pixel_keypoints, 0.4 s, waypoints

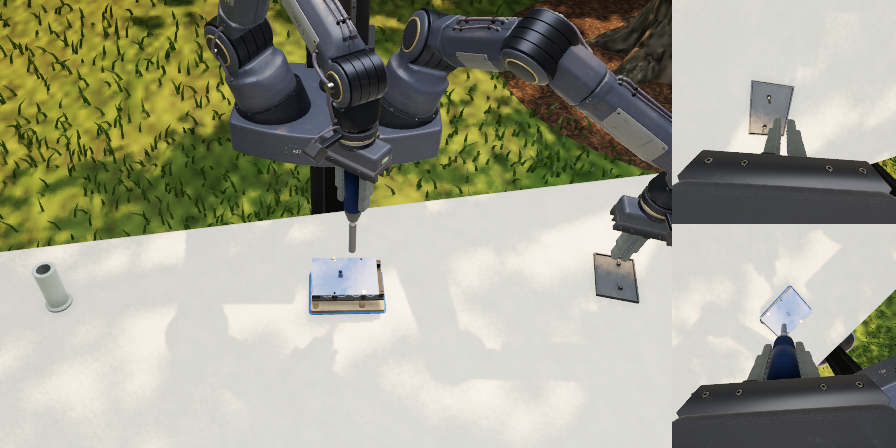R 29 -44 1025, 0 72 70, -79 -43 44, 32. L 532 54 1154, -14 65 75, -97 -22 0, 7. Base. Camera 920, 0 -72 -69

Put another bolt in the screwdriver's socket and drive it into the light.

R518371500521462507512455493 L807508527774568526791568527 B500500500
